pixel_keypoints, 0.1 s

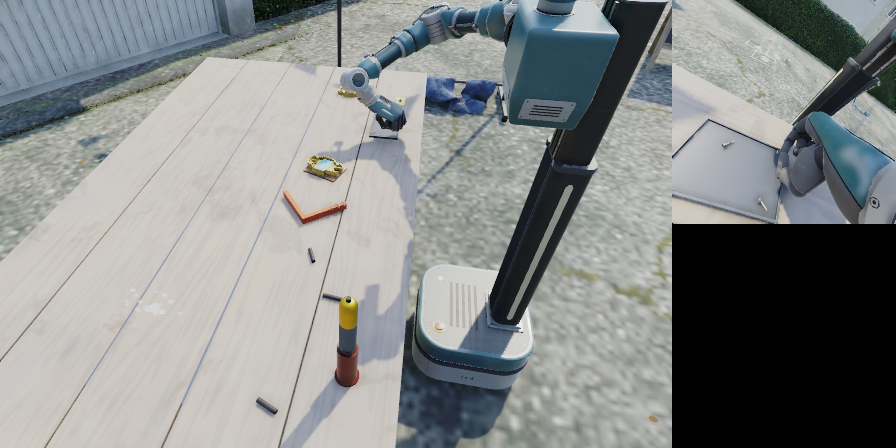R 189 -311 1427, 16 65 75, 95 9 -28, 0, tips 17 38 106, 19 52 108, 7 43 70, -10 41 63, -21 39 57. Base. Camera 1538, -1 -73 -69

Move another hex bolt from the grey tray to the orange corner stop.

R552312498553359498558359498t500501500i500498499m500500501r500500500l500500501 B500500500
